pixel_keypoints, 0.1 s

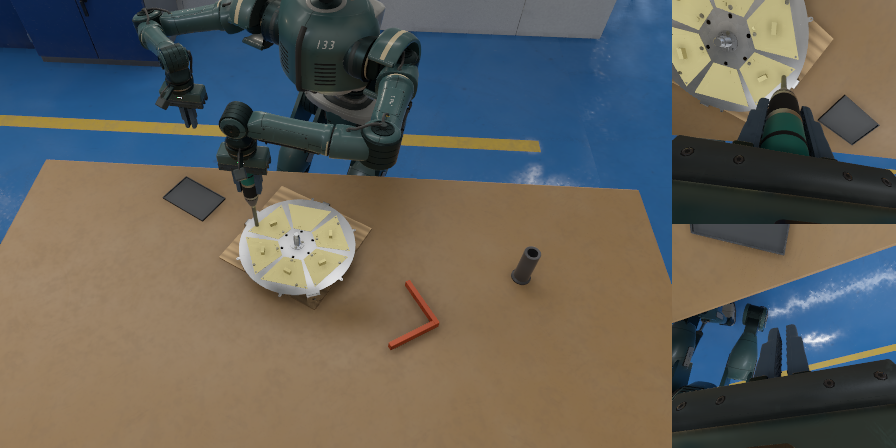R -399 -279 1510, 0 61 79, -99 -13 9, 8. L -206 -88 1303, 0 61 79, -99 -12 10, 36. Base. Camera 1173, 0 -61 -80

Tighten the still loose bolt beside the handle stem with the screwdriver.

R346295500361349500349347500 L406392502405444502422447503 B500500500
